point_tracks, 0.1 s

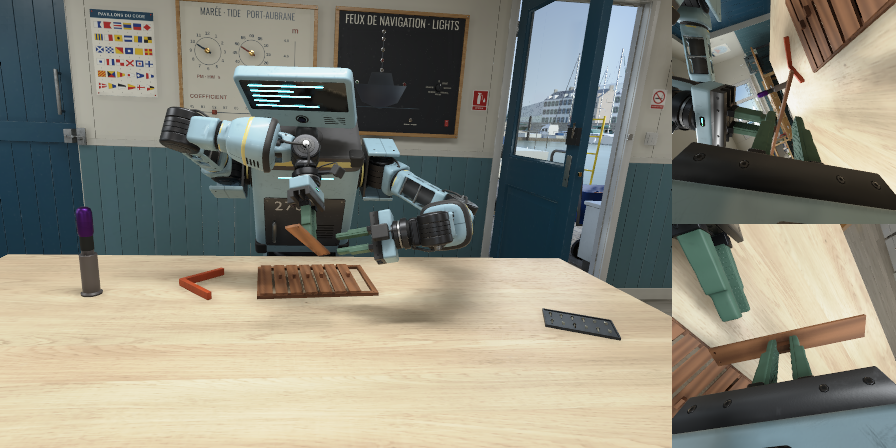R -59 23 956, 7 93 -36, -28 -33 -90, 17. L 14 45 977, -96 17 24, 7 93 -36, 24. Base. Camera 1194, 4 -97 -23
0: (306.2, 185.2, 0.999)
1: (311.4, 235.9, 0.972)
2: (305.8, 231.0, 0.939)
10: (393.4, 234.3, 0.949)
11: (342.1, 252.0, 0.969)
12: (340.6, 233.6, 0.985)
base: (0.000, 0.000, 0.000)

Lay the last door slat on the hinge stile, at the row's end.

0: (306.0, 185.0, 0.999)
1: (309.9, 234.7, 0.965)
2: (306.9, 232.0, 0.947)
10: (396.7, 233.9, 0.947)
11: (345.3, 251.6, 0.967)
12: (343.7, 233.2, 0.983)
